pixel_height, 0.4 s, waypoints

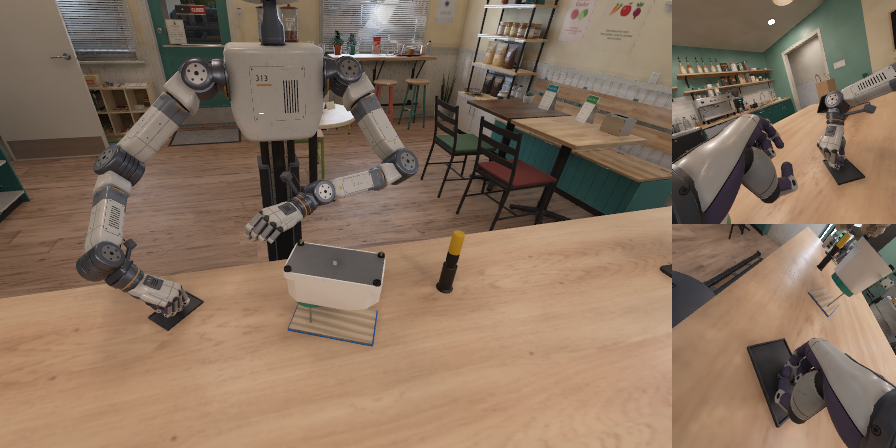R -417 686 608, -1 100 -1, 99 1 14, 0, tips 18 40 105, 19 54 107, 6 45 63, -10 43 56, -22 41 51. L -203 501 685, -63 71 -30, 31 59 75, 12, tips 18 -28 107, 17 -66 108, 6 -44 74, -10 -40 66, -21 -39 60. Base. Camera 687, 1 55 84, 100 -2 0

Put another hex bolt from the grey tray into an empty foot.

R176303029513512500500t501503499i501497499r500500500l501499501 L242250160500500500501t500500500i500500500m500500499r500500500l501501499
